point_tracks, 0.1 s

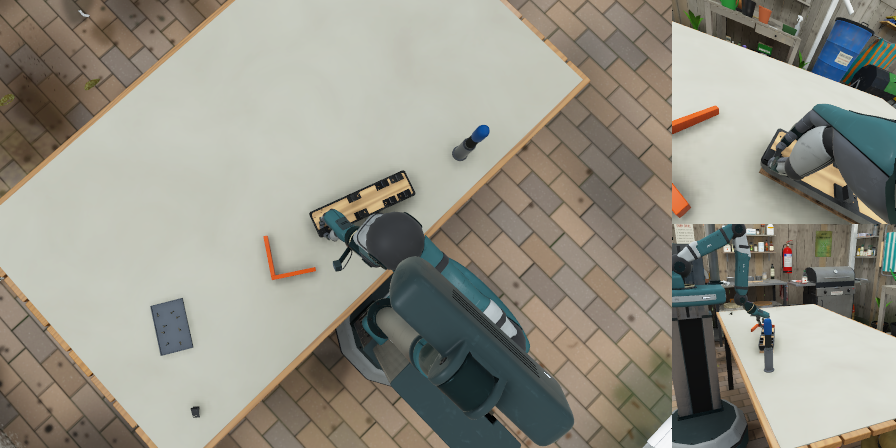R -32 16 1328, -35 22 91, -42 -91 6, 6, tips 15 31 124, 16 59 126, 7 45 63. Base. Camera 1386, 1 -11 -99
0: (338.5, 219.2, 1.218)
1: (325.5, 232.7, 1.327)
2: (321.8, 224.5, 1.329)
3: (0.015, 0.031, 0.124)
4: (0.016, 0.059, 0.126)
5: (0.007, 0.045, 0.063)
base: (0.000, 0.000, 0.000)

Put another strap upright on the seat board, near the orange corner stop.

0: (338.2, 219.3, 1.222)
1: (324.8, 231.8, 1.331)
2: (321.9, 225.4, 1.332)
3: (0.016, 0.043, 0.121)
4: (0.018, 0.049, 0.122)
